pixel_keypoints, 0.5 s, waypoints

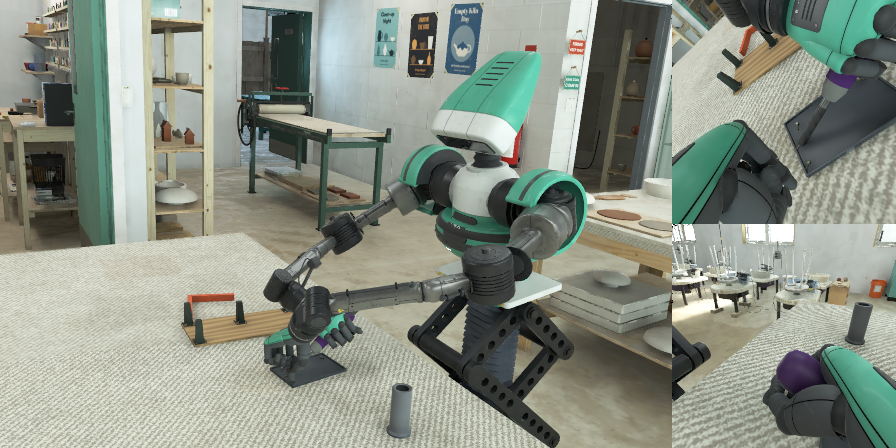R 41 276 1473, 56 72 41, 58 1 -82, 0, tips 35 63 103, 20 35 71, 5 36 68, -9 33 63, -22 32 60. L -96 322 1318, -5 97 24, 61 22 -76, 0, tips 21 -44 81, 18 -48 124, 6 -43 74, -10 -40 66, -22 -39 60. Base. Camera 686, 5 -97 -25

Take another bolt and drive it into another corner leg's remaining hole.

R489623498512671503517674503t499502499i502510484m501509488r499512493l500510489 L456646500t500500500i500499500m500500500r500500500 B500500500
